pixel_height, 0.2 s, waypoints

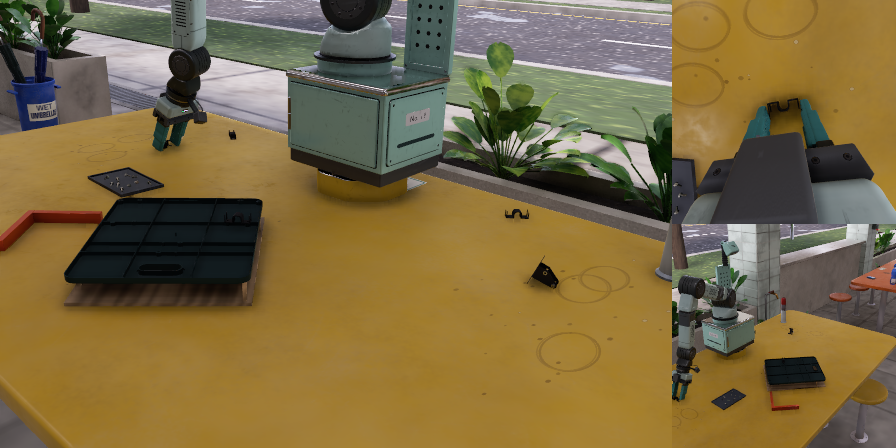R -402 461 1578, -35 91 23, 55 0 84, 46. Camera 479, 1 39 92, 100 -2 0

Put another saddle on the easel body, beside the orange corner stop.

R166141017500500500490
